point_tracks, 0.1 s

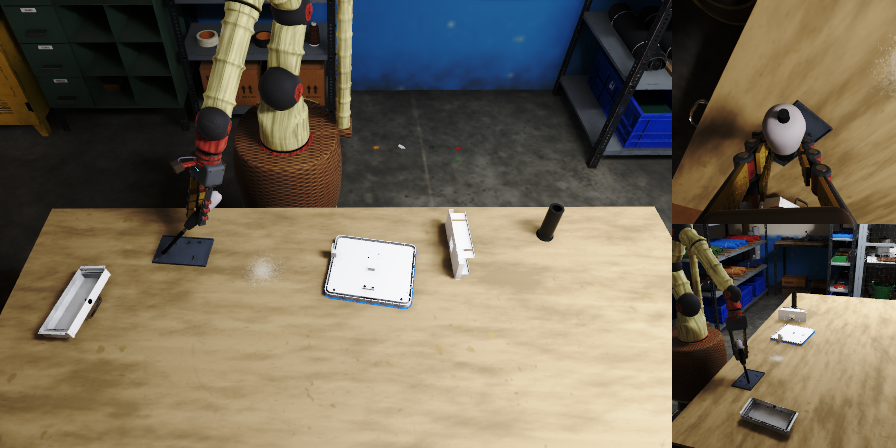R -370 -26 1409, -28 78 56, 62 59 -52, 29. Base. Camera 1893, 0 -66 -75
0: (203.9, 176.5, 1.342)
1: (193.5, 208.3, 1.422)
2: (202.2, 218.8, 1.397)
base: (0.000, 0.000, 0.000)

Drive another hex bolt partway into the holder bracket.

0: (202.1, 177.6, 1.343)
1: (194.4, 212.3, 1.415)
2: (197.9, 216.6, 1.405)
